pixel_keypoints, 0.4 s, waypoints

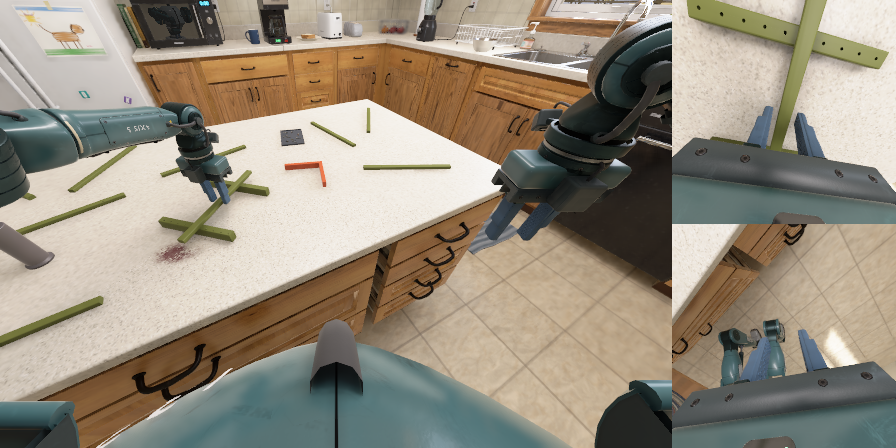R 265 10 340, 0 71 71, 100 1 0, 40. L -322 -72 618, 0 71 71, 97 17 -17, 32. Base. Head 0 45. Camera 426, 0 -71 -71

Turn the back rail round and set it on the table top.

R730401500 L366404507387463510381461502 E499500
